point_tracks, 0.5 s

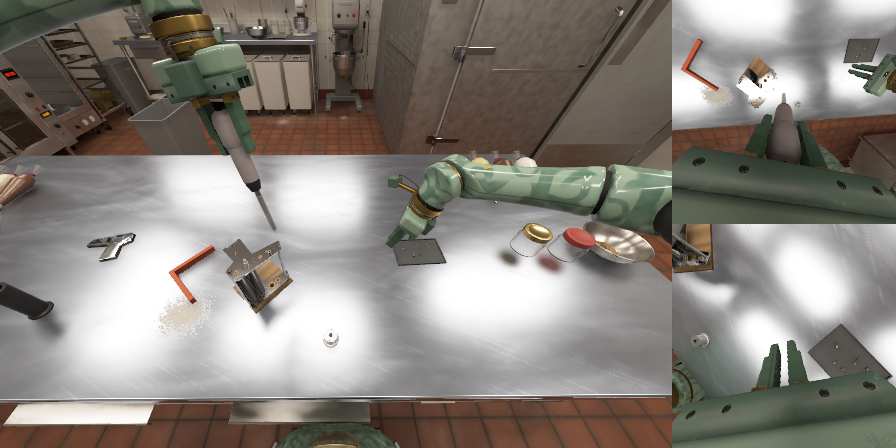R 146 42 579, -34 61 71, 46 -55 70, 10. L -161 -127 362, 18 77 61, 96 0 -27, 34. Base. Head 0 46. Camera 575, 0 -69 -72
0: (419.7, 208.5, 0.494)
1: (389.7, 242.7, 0.568)
2: (393.0, 235.7, 0.590)
10: (193.8, 52.6, 0.289)
11: (250.0, 142.6, 0.355)
12: (221.7, 145.9, 0.370)
base: (0.000, 0.000, 0.000)
head: (0.000, 0.807)

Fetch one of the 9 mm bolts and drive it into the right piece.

0: (437.5, 208.1, 0.562)
1: (416.5, 241.2, 0.640)
2: (419.4, 234.6, 0.659)
10: (220.6, 70.3, 0.284)
11: (261.2, 157.7, 0.366)
12: (236.5, 155.6, 0.373)
head: (-0.002, 0.808)
